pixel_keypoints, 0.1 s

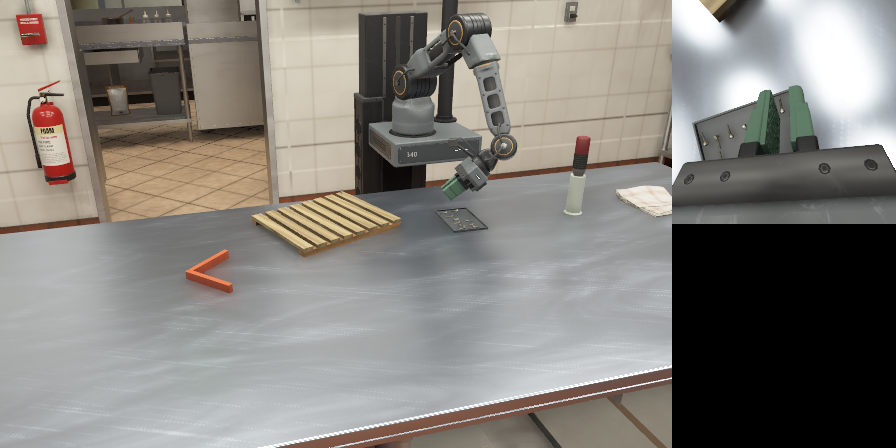R 316 -91 1638, -74 62 26, -1 -39 92, 13. Base. Camera 638, -2 -92 -40

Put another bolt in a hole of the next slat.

R662420510626459502623453502 B500500500
